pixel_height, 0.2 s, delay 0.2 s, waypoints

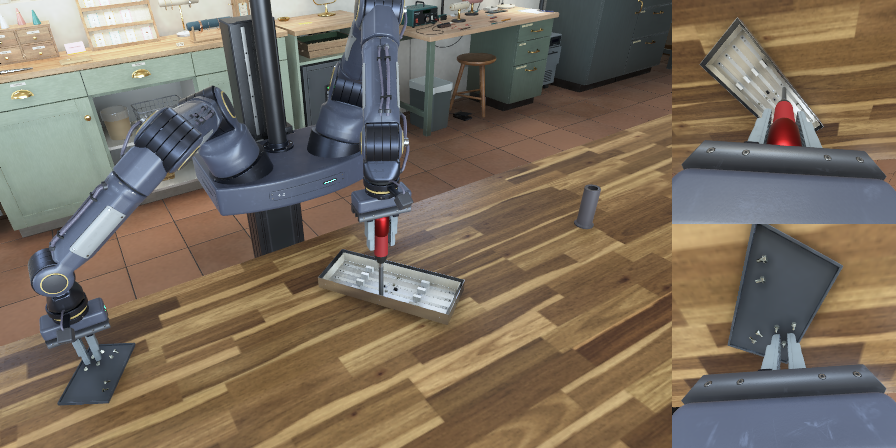R -539 726 701, -3 100 5, -88 0 -47, 9. L 62 577 847, -1 100 3, -95 0 -31, 35. Base. Camera 742, -3 53 85, 100 6 0

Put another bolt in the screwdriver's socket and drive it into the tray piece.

R091354015500501500491 L380239167499501500490 B500499500
